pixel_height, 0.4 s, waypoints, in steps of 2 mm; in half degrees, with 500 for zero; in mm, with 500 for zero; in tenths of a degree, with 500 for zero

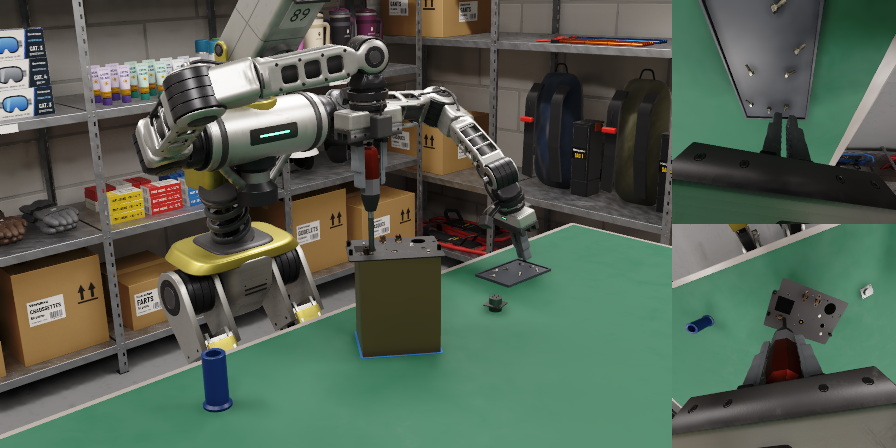R 46 337 1338, 0 100 0, 81 0 59, 33. L 410 628 1743, 30 95 13, -41 0 91, 8. Base. Camera 1420, -1 30 95, 100 4 0

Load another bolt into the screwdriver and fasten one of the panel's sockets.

R369179540500500500490 L523252396499500500501 B500500500
